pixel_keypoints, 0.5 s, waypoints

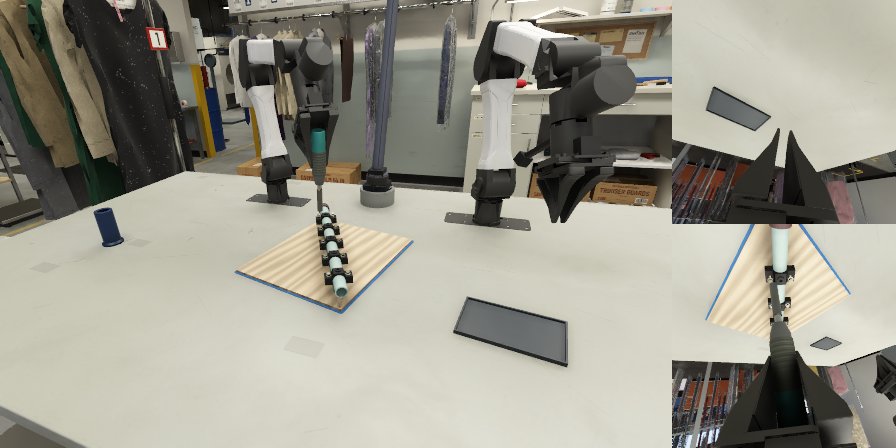R -39 -137 797, 23 95 -20, 95 -17 27, 31. L 376 -13 612, 2 100 -2, 100 -2 -7, 12. Camera 381, -4 -91 -41

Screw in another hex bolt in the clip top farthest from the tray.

R469338503471412505489409502 L717382500730486500708487500
